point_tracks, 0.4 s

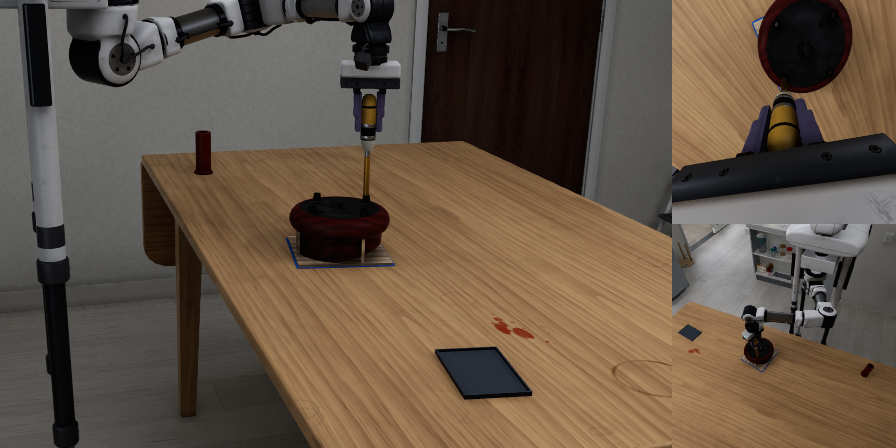R 62 -191 1805, -2 95 30, -100 -1 -3, 29. Base. Camera 1347, 3 -96 -29
0: (369.5, 61.1, 1.770)
1: (380.1, 124.1, 1.806)
2: (354.7, 123.7, 1.804)
base: (0.000, 0.000, 0.000)

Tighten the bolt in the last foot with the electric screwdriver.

0: (369.4, 62.7, 1.771)
1: (376.8, 125.6, 1.807)
2: (357.8, 125.3, 1.805)
